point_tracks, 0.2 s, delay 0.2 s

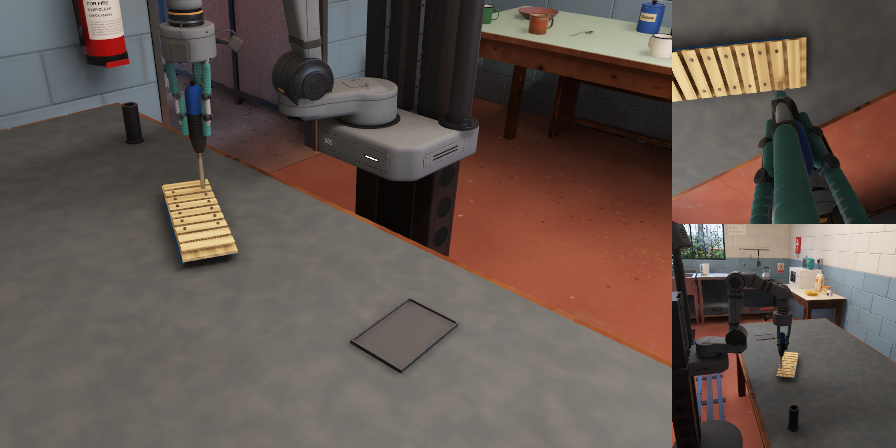R -277 -195 1242, -1 88 48, -84 -27 46, 35. Base. Camera 612, 1 -87 -49
0: (189.9, 65.3, 1.184)
1: (206.2, 128.0, 1.229)
2: (185.9, 122.7, 1.254)
base: (0.000, 0.000, 0.000)

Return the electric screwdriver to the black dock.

0: (189.3, 51.7, 1.172)
1: (203.0, 114.9, 1.220)
2: (187.8, 111.1, 1.239)
